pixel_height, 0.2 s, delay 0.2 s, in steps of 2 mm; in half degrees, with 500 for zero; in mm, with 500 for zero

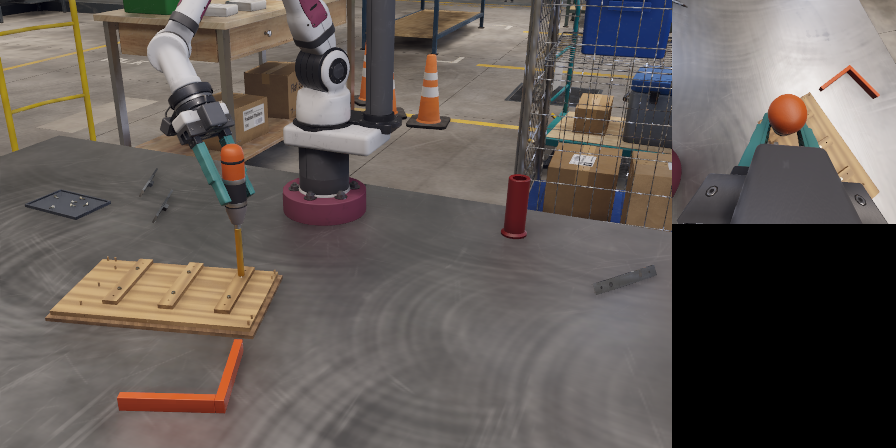R -156 391 984, 42 81 -42, -71 0 -71, 34. Camera 1318, 0 41 91, 100 1 0

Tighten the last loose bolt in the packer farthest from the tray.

R235194462500500500466
